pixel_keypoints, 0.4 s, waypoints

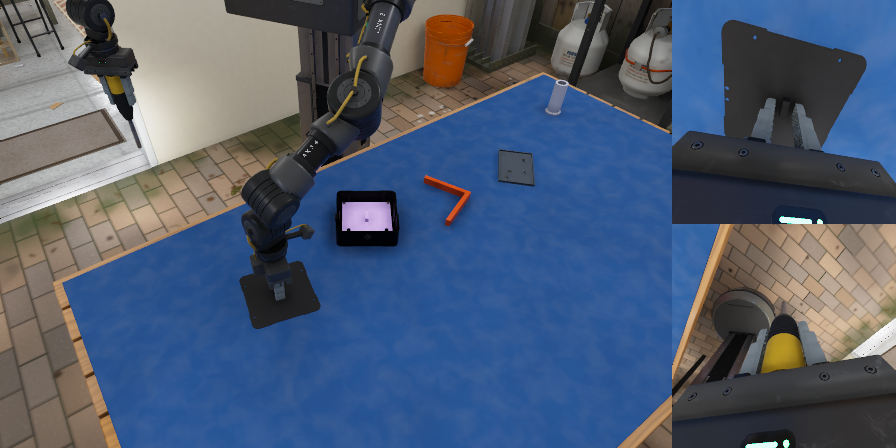R -516 -302 1187, 2 71 70, -99 -7 9, 36. L -129 144 1085, 2 71 70, 35 65 -68, 24. Base. Camera 873, -2 -72 -70

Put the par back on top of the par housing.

R270240499291312501283312498 L435541499443600507441590492 B500500500
